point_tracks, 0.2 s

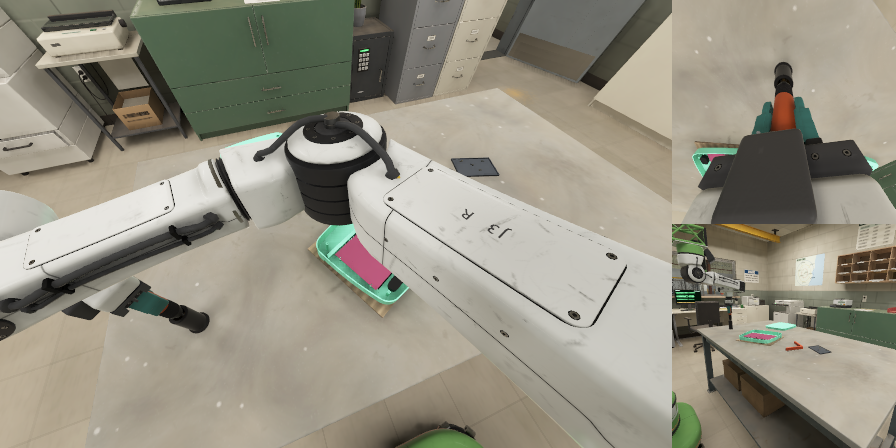R -333 138 409, 0 56 83, -90 -36 24, 30. Base. Head -20 56. Camera 1360, 0 -56 -83
0: (88.2, 276.0, 0.309)
1: (158.5, 306.6, 0.403)
2: (138.7, 294.4, 0.415)
base: (0.000, 0.000, 0.000)
head: (-0.347, 0.979)

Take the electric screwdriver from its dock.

0: (69.4, 267.7, 0.288)
1: (141.7, 298.7, 0.385)
2: (133.3, 293.5, 0.390)
